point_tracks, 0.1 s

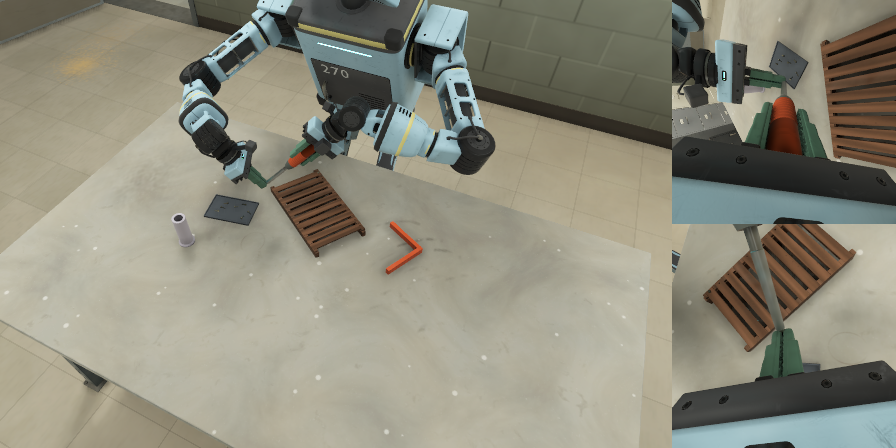R -216 -120 1386, 57 54 63, -1 77 -64, 2. L -101 -184 1310, -71 45 55, 71 47 53, 29. Base. Camera 1118, 0 -65 -76
0: (232.1, 156.1, 1.311)
1: (261.4, 179.1, 1.393)
2: (260.6, 184.5, 1.379)
10: (328.9, 132.2, 1.244)
11: (305.0, 161.1, 1.323)
12: (291.6, 151.3, 1.296)
base: (0.000, 0.000, 0.000)

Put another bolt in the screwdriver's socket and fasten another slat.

0: (232.1, 156.1, 1.311)
1: (261.5, 179.3, 1.392)
2: (260.7, 184.2, 1.379)
10: (329.6, 133.3, 1.244)
11: (301.7, 159.1, 1.315)
12: (296.2, 155.1, 1.304)
